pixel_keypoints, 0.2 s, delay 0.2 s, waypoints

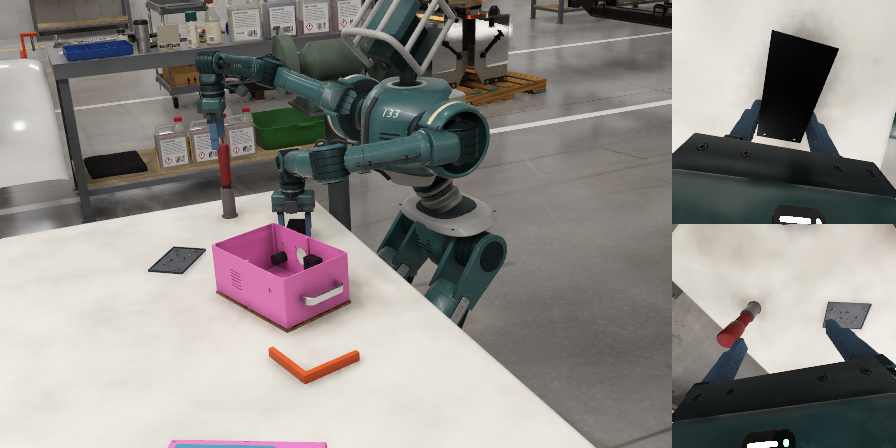R -322 -232 2119, 6 92 38, 1 38 -93, 110. L -109 28 2105, 5 93 38, 99 -1 -11, 58. Base. Camera 833, -5 -93 -38

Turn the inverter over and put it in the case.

R377308500385363500379382500 L456444498471506498446506497 B500500500
